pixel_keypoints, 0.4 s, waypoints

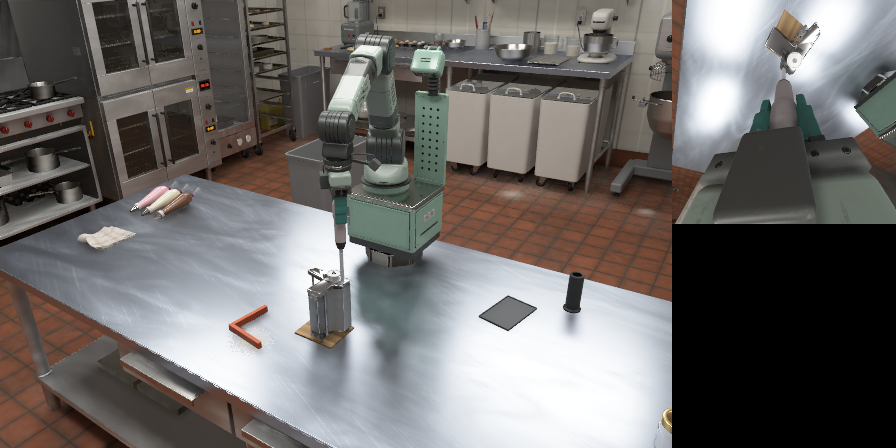R 9 -21 1415, 3 90 43, -13 -42 90, 34. Camera 947, -4 -90 -43

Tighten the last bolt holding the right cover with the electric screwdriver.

R501420501503491512502485491
